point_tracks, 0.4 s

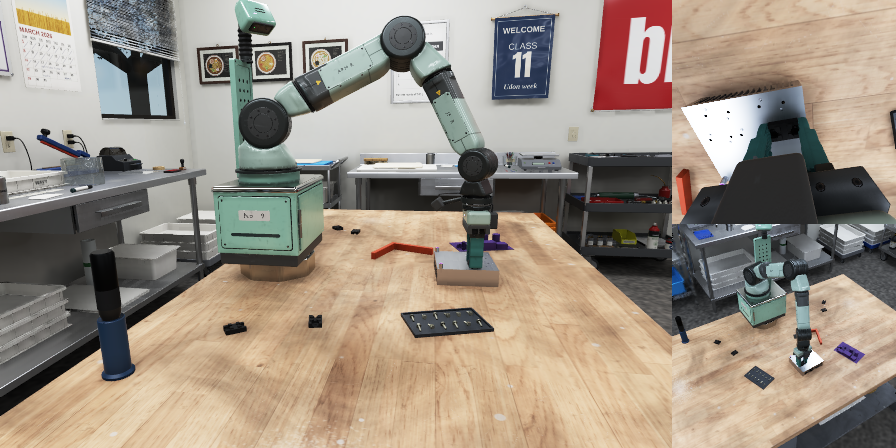R 326 84 1044, 3 98 22, -16 22 -96, 38. Camera 372, -2 -98 -22
0: (475.2, 208.7, 1.018)
1: (471.5, 255.2, 1.072)
2: (475.1, 262.5, 1.016)

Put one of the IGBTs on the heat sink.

0: (474.9, 208.7, 1.019)
1: (470.8, 254.2, 1.080)
2: (475.2, 263.4, 1.010)
